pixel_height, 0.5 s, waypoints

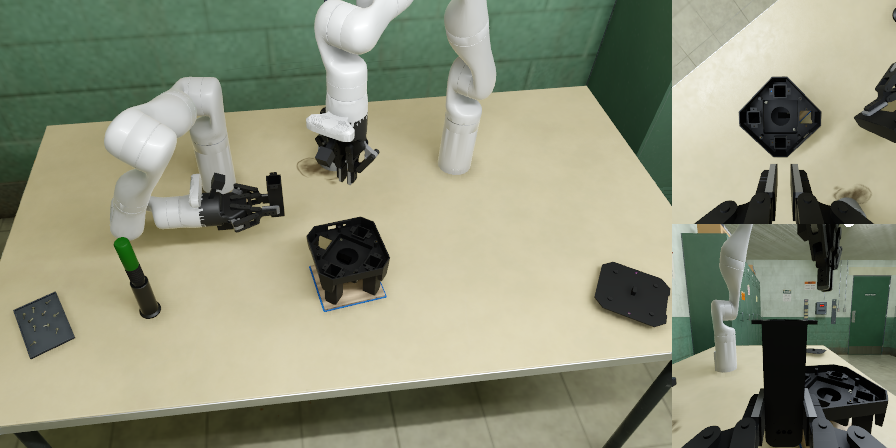R -157 940 940, 99 0 11, 11 0 -99, 29. L 17 790 881, 1 100 0, -87 1 49, 12. Camera 1121, 0 73 68, 100 1 0

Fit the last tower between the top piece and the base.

R267204181500500500471 L327167329500563500500
